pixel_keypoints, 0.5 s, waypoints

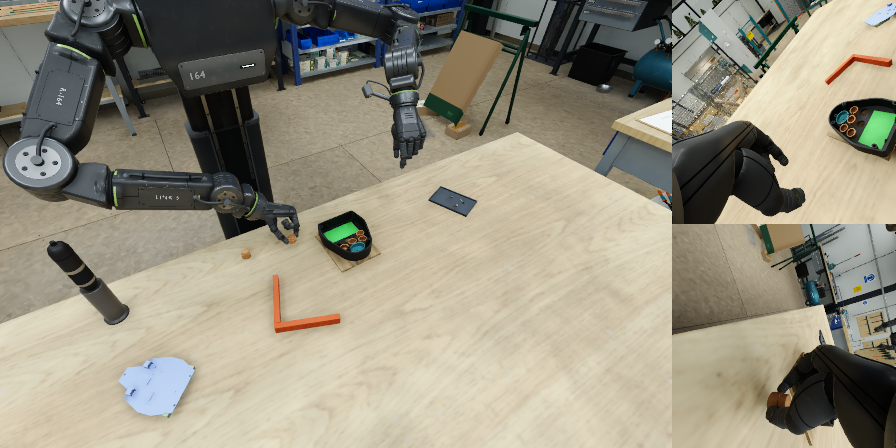R -113 31 821, 33 85 42, 73 -51 46, 8, tips 13 25 104, 13 54 105, 6 37 56, -9 35 50, -18 34 45. L 150 -154 780, 1 71 70, -16 -69 70, 18, tips 13 -18 104, 12 -61 105, 5 -37 62, -8 -34 56, -18 -33 50. Base. Camera 617, -1 -72 -70

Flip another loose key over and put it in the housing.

R441460456451519499457514490t501506498i501495499m500500501r500500500l500500500 L569330500560396497563407503t500500500i500500500m500500500r500500500l500500500 B500500500
